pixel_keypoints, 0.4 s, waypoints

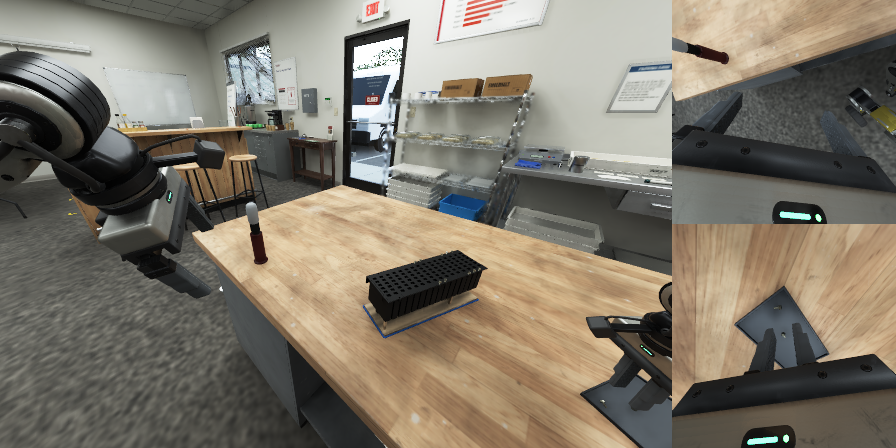R 507 288 386, 7 90 44, 11 -44 89, 24. L -198 43 330, 11 63 77, 31 72 -62, 108. Base. Camera 477, 0 -89 -45

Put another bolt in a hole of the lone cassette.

R846695485817785491785740492 L302454500 B500500500
